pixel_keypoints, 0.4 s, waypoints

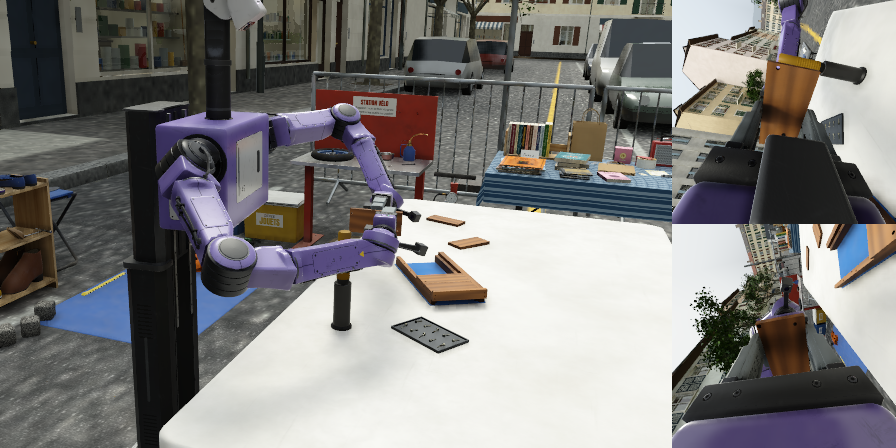R 129 0 1570, 19 -25 95, -4 96 26, 58. L 99 -9 1596, -19 26 -95, -4 96 27, 58. Base. Camera 1392, 3 -96 -28

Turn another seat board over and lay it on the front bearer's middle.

R546519500553470499551526501 L545475500538513500540473501 B500500500
